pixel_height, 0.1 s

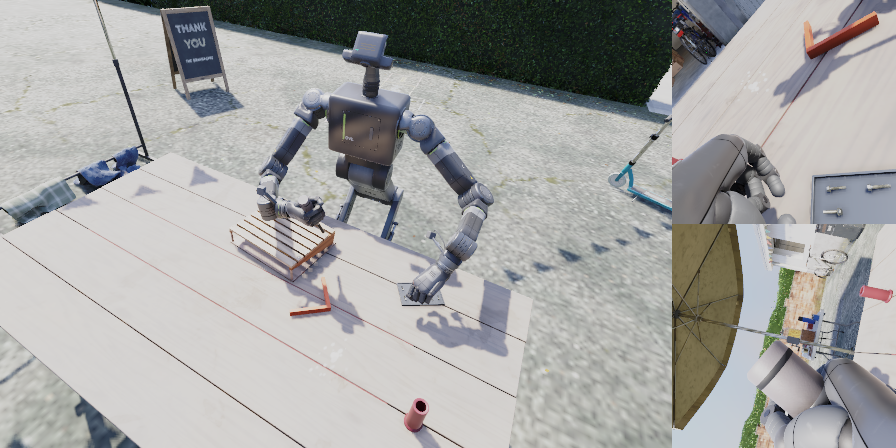R 6 648 873, 87 -45 21, 30 14 -94, 0, tips 36 65 102, 20 35 72, 5 33 72, -9 29 68, -21 28 67. L 315 900 709, -1 100 0, 84 0 54, 7, tips 17 -31 106, 18 -63 107, 7 -43 74, -10 -41 66, -22 -39 59. Base. Camera 948, 3 65 76, 100 -5 0

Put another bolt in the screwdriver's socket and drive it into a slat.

R329197313489514495500t497508495i503510482m500508483r499514483l499511480 L417297049500500500501t500500500i500500500m500500500r500500500l500500499 B500500500
